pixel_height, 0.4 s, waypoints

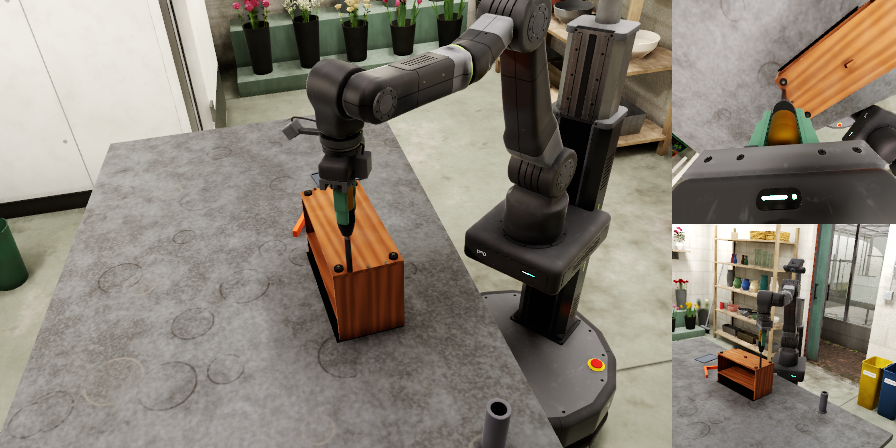R -26 548 792, -1 100 -1, 30 1 95, 32. Base. Camera 867, -5 59 81, 100 8 0

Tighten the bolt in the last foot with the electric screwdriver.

R345207325500500500468 B500500500
